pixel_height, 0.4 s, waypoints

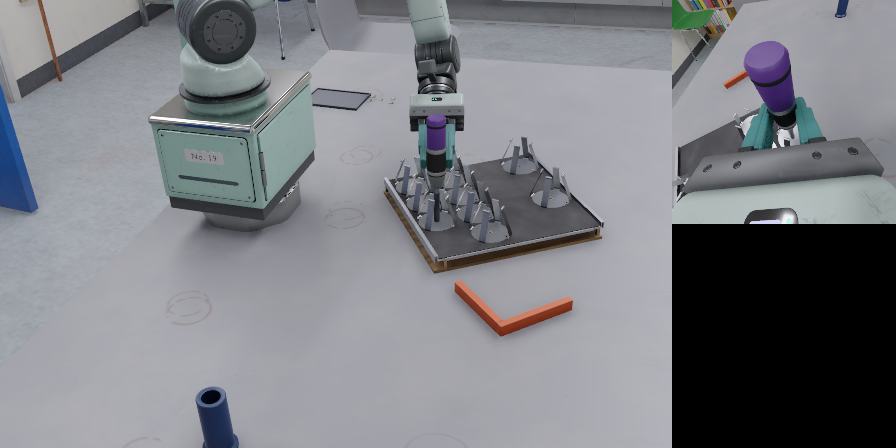R 125 661 1263, -10 49 -86, -99 0 12, 33. Camera 812, -4 52 85, 100 7 0

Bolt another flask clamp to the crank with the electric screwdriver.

R435159149500501500467
